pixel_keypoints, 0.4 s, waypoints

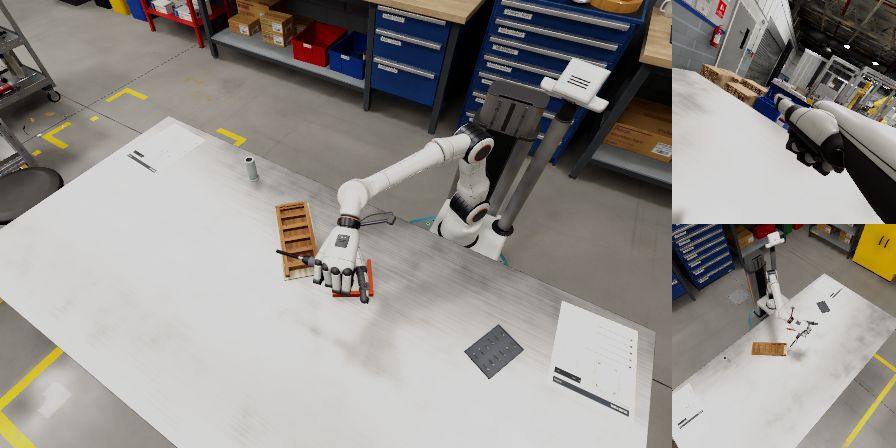R 26 205 1034, -2 92 38, -33 36 -88, 0, tips 92 136 113, 31 59 95, 7 55 90, -17 53 79, -41 61 93. Base. Camera 1847, 0 -63 -78

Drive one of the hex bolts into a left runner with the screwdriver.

R557582472560630485558637487t499501500i500503496m500503496r500501498l500500499 B500500500
